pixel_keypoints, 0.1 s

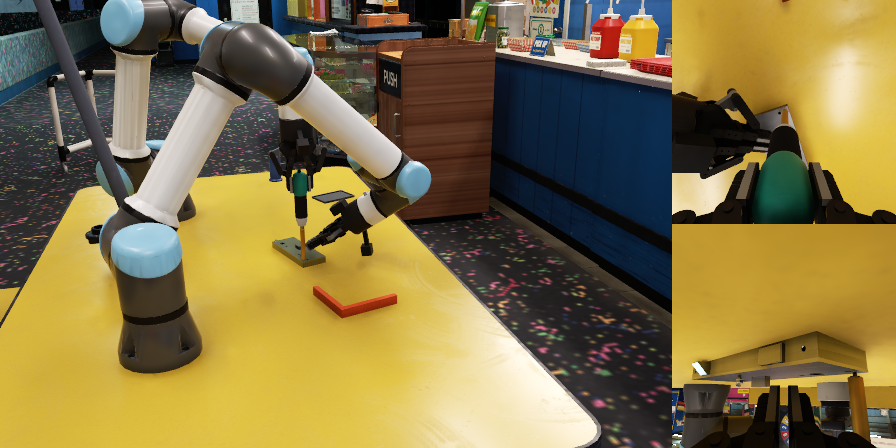R -48 42 1643, -79 48 38, -24 33 -91, 6. L -84 -98 1548, 4 95 32, -98 11 -18, 34. Camera 618, -3 -95 -32

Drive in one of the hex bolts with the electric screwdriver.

R519489500481521502478528498 L460361500453439501472437500
